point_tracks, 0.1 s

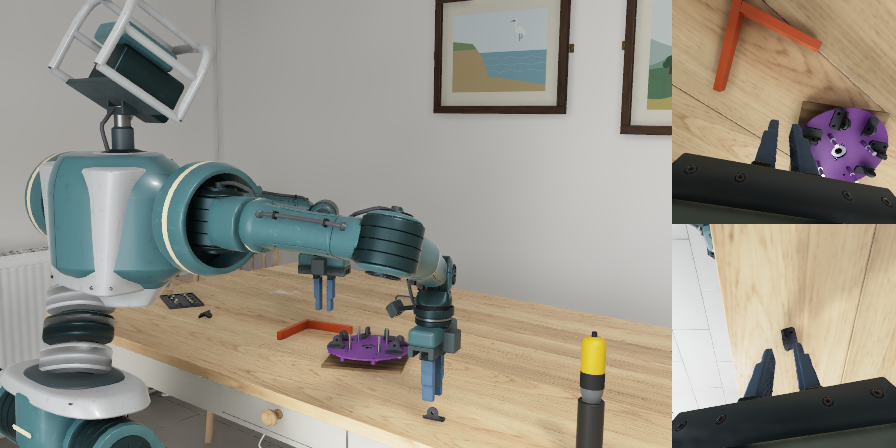R 167 289 1386, 0 99 15, 49 -13 86, 24. L -26 184 1820, 0 99 15, 94 5 -33, 15. Base. Camera 543, 0 -99 -14
0: (432.6, 322.7, 1.368)
1: (426.3, 393.7, 1.367)
2: (436.2, 385.8, 1.405)
10: (323.4, 252.0, 1.802)
11: (330.8, 304.4, 1.814)
12: (316.2, 303.1, 1.826)
base: (0.000, 0.000, 0.000)

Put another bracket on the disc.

0: (433.2, 326.5, 1.370)
1: (426.9, 397.5, 1.369)
2: (436.7, 389.5, 1.407)
